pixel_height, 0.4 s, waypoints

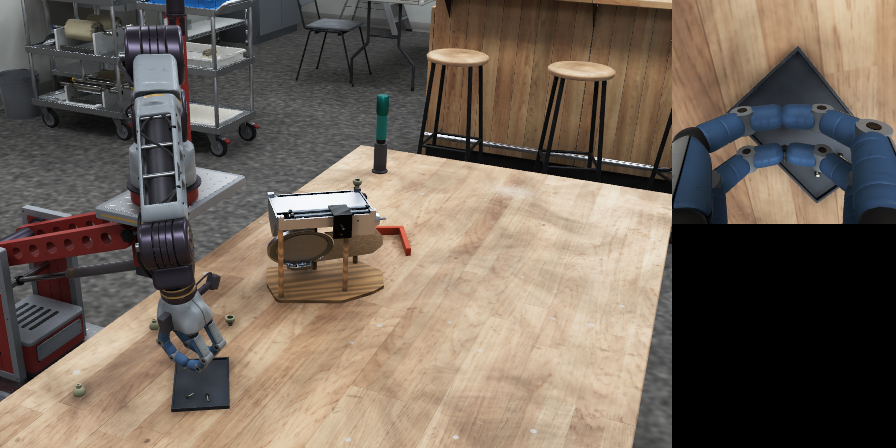R -230 793 1205, 11 98 17, 84 0 -54, 0, tips 18 -6 129, 18 5 129, -18 9 131, -18 -9 131. Base. Camera 825, 1 40 92, 100 -2 0

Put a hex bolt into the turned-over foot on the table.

R209333046542516469500t500505497i500492496m500489494r500511494 B500500500
